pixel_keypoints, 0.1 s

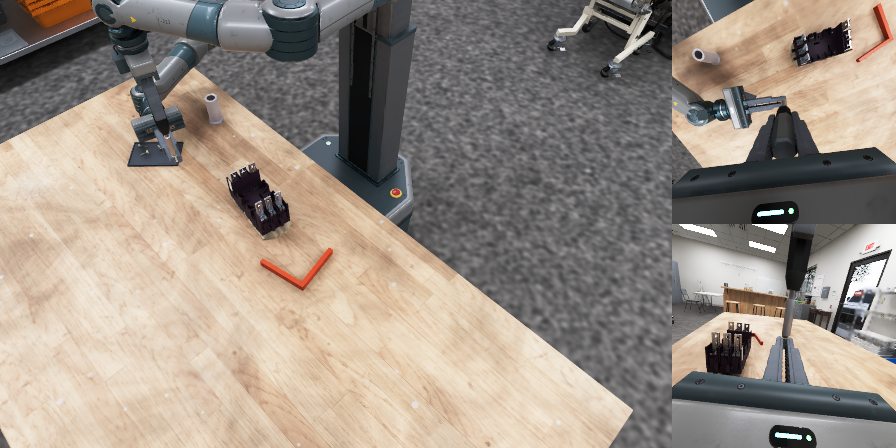R -414 -172 1282, 49 71 -51, -87 39 -29, 6. L -414 -264 1149, 0 59 81, 49 70 -52, 29. Base. Camera 1083, 0 -59 -81

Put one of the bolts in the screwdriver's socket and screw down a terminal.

R324354497345393497333400495 L305263501322333507320325494 B500500500
